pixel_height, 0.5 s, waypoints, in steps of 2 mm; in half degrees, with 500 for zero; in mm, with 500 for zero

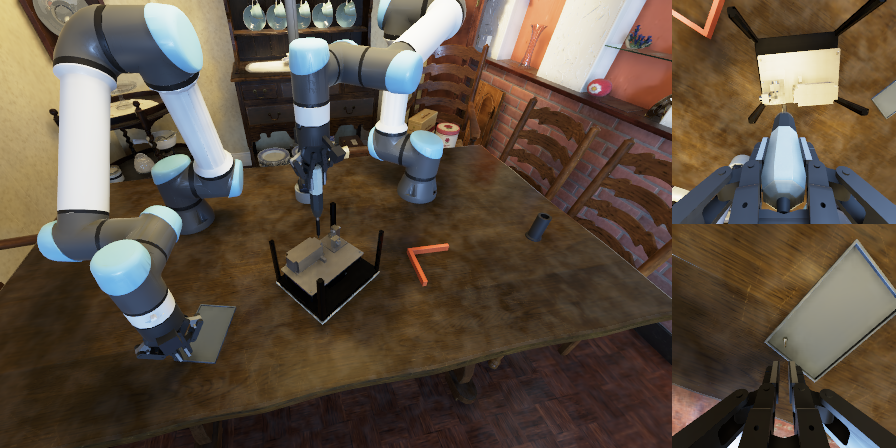R -335 630 313, 0 100 0, 79 0 61, 10. L -51 407 643, 0 100 1, -75 1 -66, 32. Camera 1446, 0 66 76, 100 0 0

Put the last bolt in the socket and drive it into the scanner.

R183347400479495497500 L317180517500500500490
